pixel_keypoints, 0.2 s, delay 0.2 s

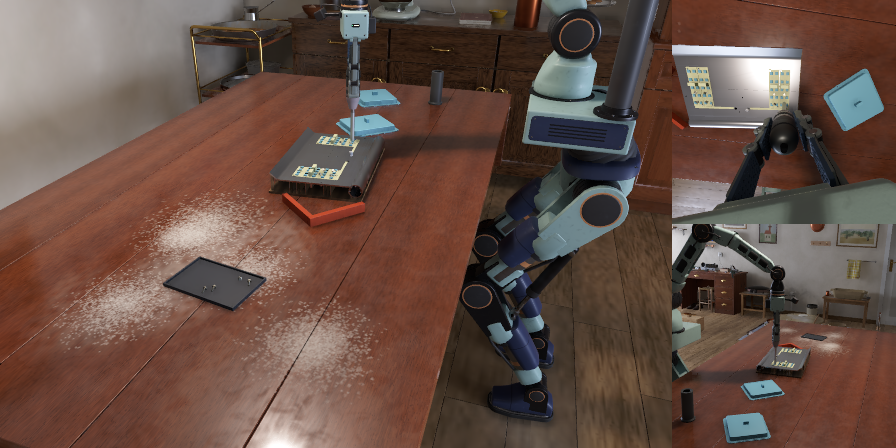R 42 -344 1373, 0 87 49, -5 -49 87, 36. Base. Camera 554, 0 -87 -49

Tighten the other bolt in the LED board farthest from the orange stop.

R517222502516298513516295490
